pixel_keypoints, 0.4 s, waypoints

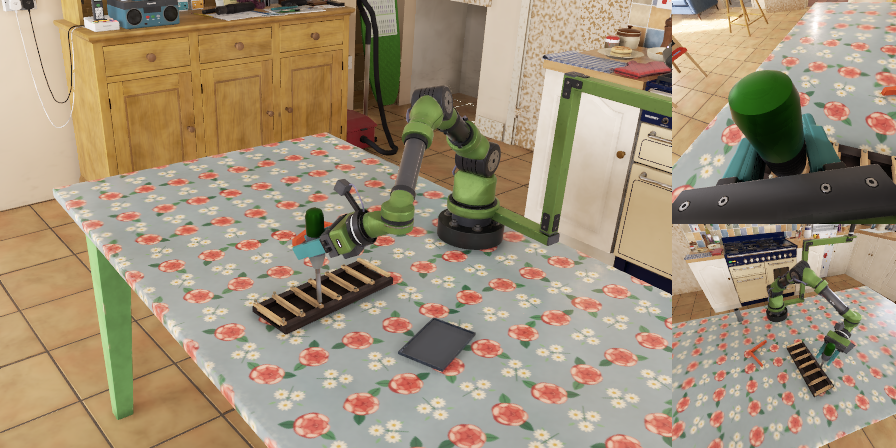R -59 44 1421, -79 26 55, 42 -43 80, 42. Camera 814, 2 -90 -43

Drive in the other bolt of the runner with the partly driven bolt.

R517508500464540503476522497
